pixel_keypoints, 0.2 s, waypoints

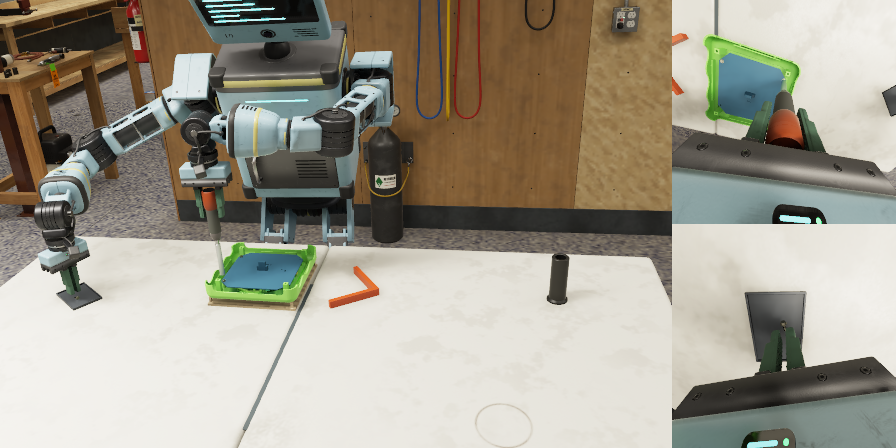R -680 166 1719, 7 91 42, -58 38 -73, 7. L -298 -29 1598, 7 91 41, -99 1 16, 35. Base. Camera 868, -7 -90 -42

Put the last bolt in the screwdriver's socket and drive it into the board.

R227532500244590502233599498 L369409500372480498380480502 B500500500
